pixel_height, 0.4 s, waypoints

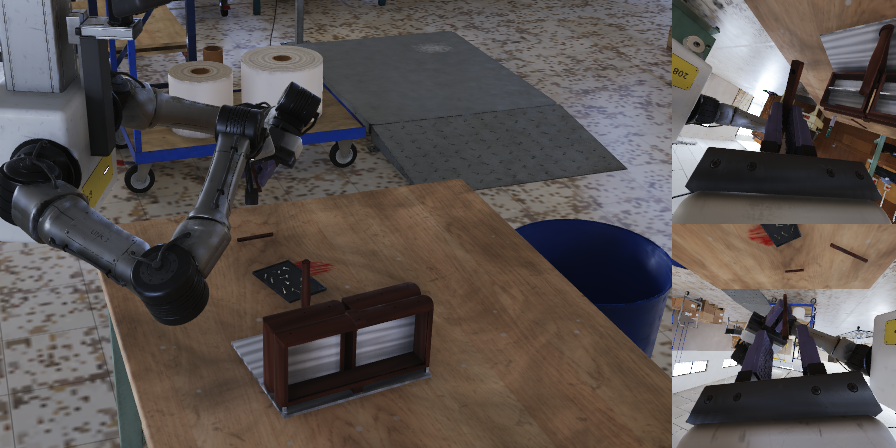R -141 817 1799, 5 71 71, -94 27 -20, 33. L -135 892 1902, -43 65 -62, 90 27 -34, 9. Base. Camera 1174, 1 46 89, 100 -2 0

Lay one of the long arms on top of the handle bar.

R252169335 L258175283500500500491 B500500500
